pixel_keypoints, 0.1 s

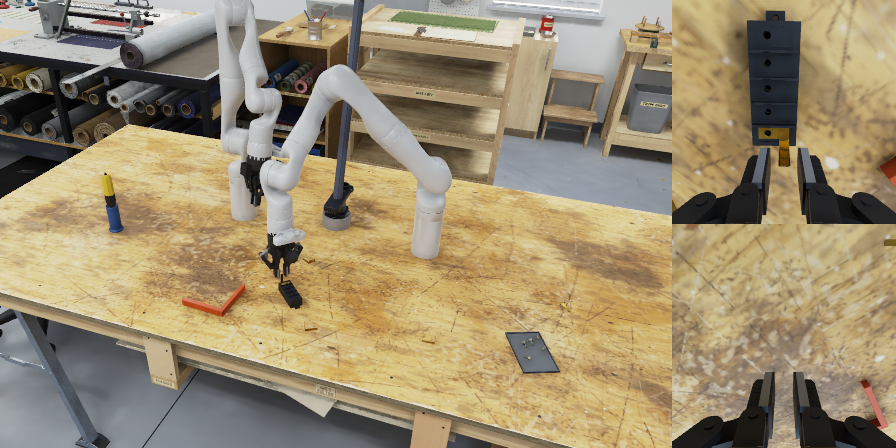R -251 -82 1799, -14 89 44, 64 42 -65, 13. L -160 134 1686, -3 85 53, -89 22 -41, 19. Camera 1078, 3 -85 -53

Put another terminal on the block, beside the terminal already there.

L444515500437569499452563501
